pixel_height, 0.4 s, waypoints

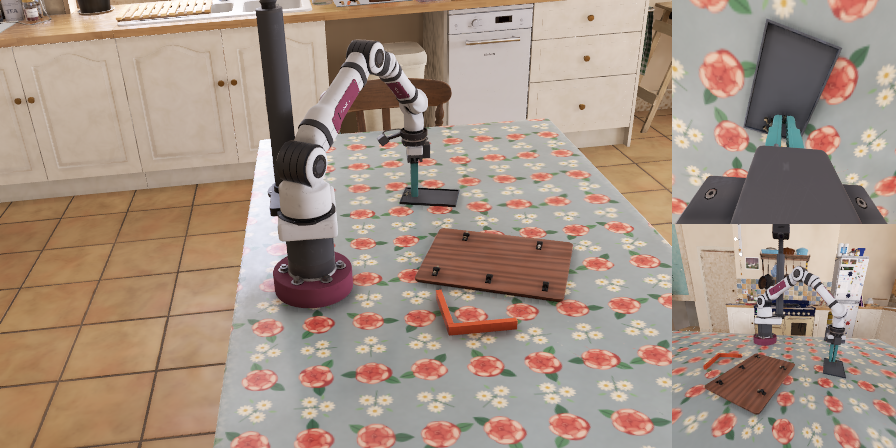R 158 796 1715, 0 100 0, -4 0 -100, 6. Camera 819, -3 46 89, 100 7 0

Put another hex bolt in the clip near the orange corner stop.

R414192016501492500494
